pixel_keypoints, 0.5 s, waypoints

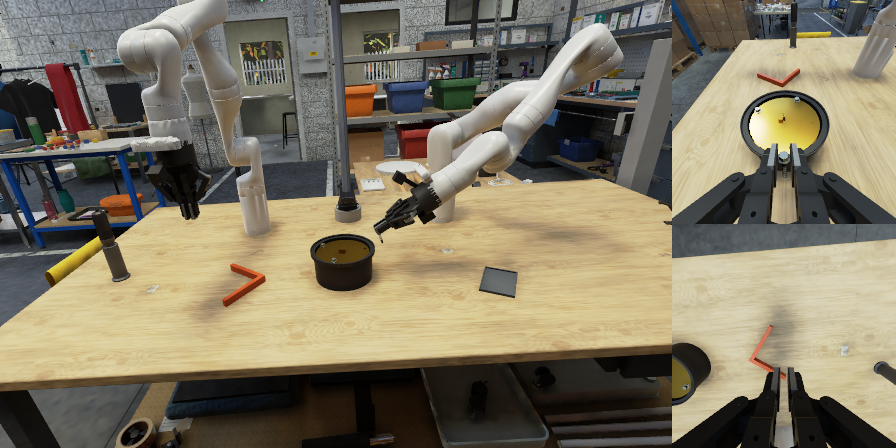R -323 -35 760, 7 92 40, -100 4 9, 8. L 121 2 878, -80 55 22, 0 -38 93, 13. Camera 501, -7 -92 -40

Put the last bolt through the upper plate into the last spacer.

R340394500362474500347475500 L579483518534501506534506520
